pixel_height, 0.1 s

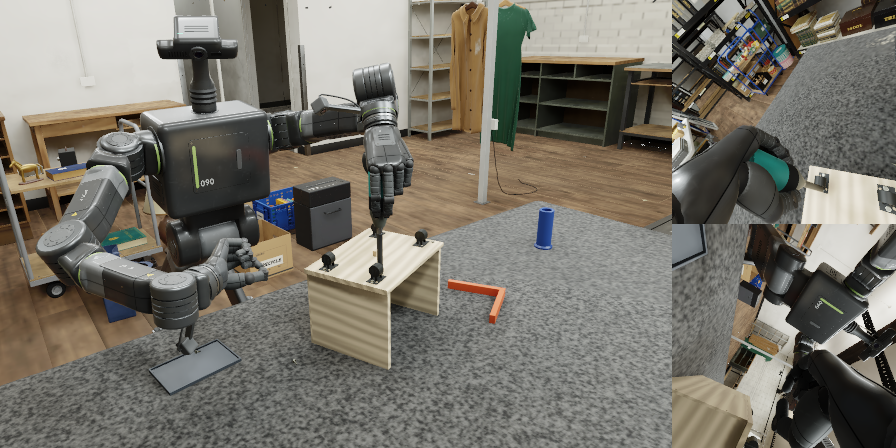R -151 418 893, 86 15 49, -48 -8 87, 2, tips 18 35 107, 18 59 108, 6 43 74, -10 40 66, -21 39 60. L 63 296 851, 2 100 1, -9 -1 100, 27, tips 15 -20 124, 24 -63 125, 6 -63 125, -11 -43 56, -22 -42 51. Base. Camera 600, -2 35 94, 100 4 0

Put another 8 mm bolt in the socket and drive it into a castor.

R265265183t500500500i500500500m500500500r500500499l500500500 L378207305500500500485t500474493i498511496m500511496r500500500l500500500 B500500500
